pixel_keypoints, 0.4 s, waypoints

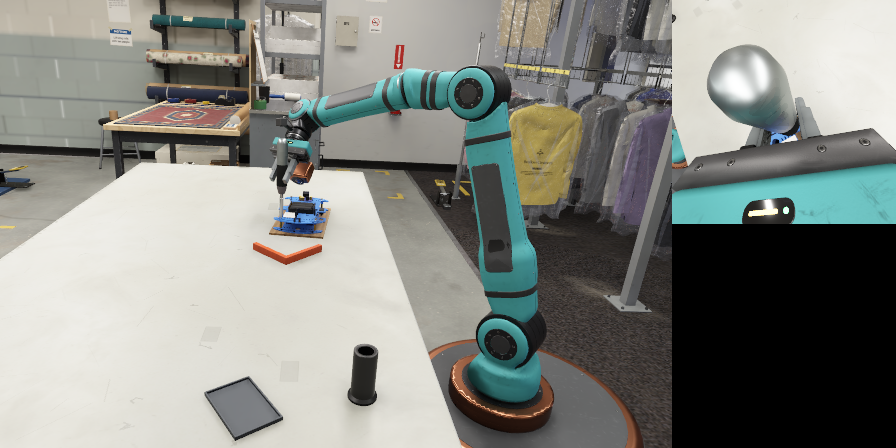R -160 -132 1408, -31 86 -40, -93 -18 33, 32. Base. Camera 534, 5 -94 -34

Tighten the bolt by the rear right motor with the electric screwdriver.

R457379501445429505439428498 B500500500
